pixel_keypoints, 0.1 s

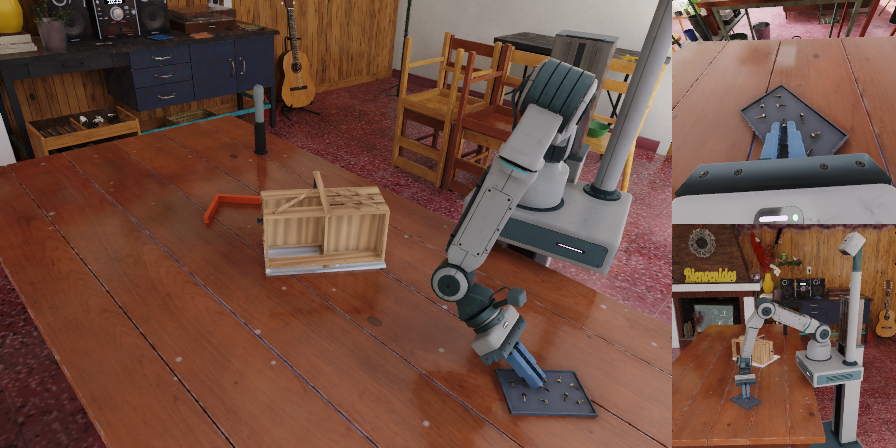R 354 273 854, 62 77 -11, -60 39 -69, 9. Base. Camera 679, 4 -85 -52

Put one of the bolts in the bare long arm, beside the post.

R654650498702721500696739495 B500500500
